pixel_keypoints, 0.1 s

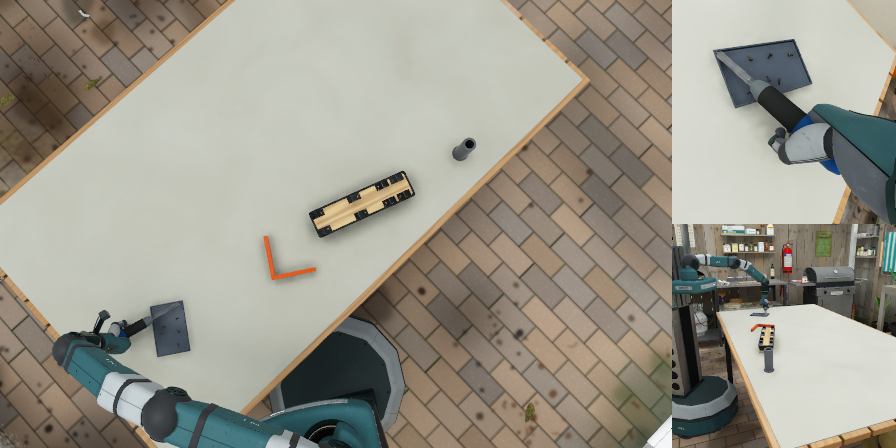R -623 292 1338, -32 -36 88, 53 70 48, 0, tips 36 62 103, 20 35 71, 5 35 70. Base. Camera 1386, 1 -11 -99

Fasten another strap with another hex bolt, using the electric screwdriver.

R282684502283644502289650502t498503499i502510486m500509483 B500500500
